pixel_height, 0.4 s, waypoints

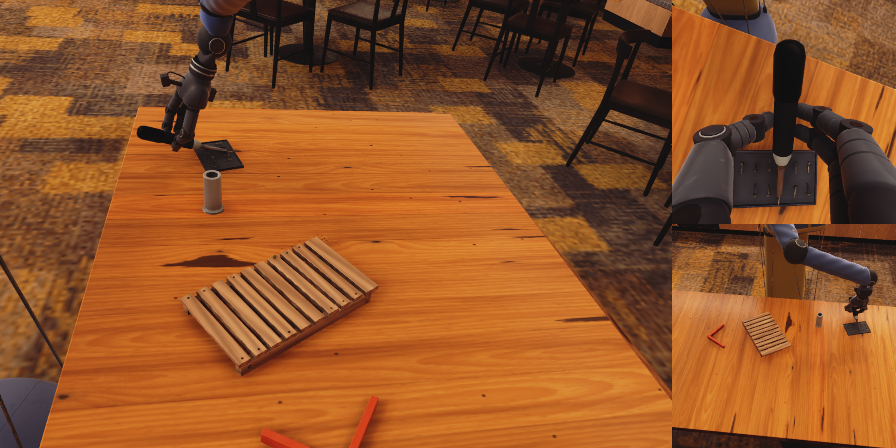R -334 646 1198, -37 92 -11, -41 -6 91, 22, tips 0 -22 175, 15 22 177, -15 22 177. Base. Camera 708, 6 58 81, 100 -10 0

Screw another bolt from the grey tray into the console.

R174137063500501500485t500519492i500485494m500485495 B500500500
